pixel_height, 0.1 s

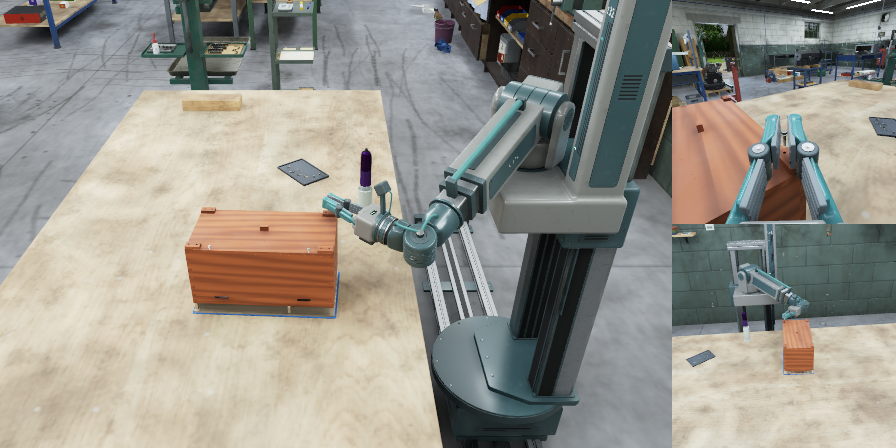R -12 690 1146, -81 -11 58, 58 0 81, 6. Base. Camera 899, 0 55 84, 100 0 0

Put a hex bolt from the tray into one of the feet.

R329201210498500499499
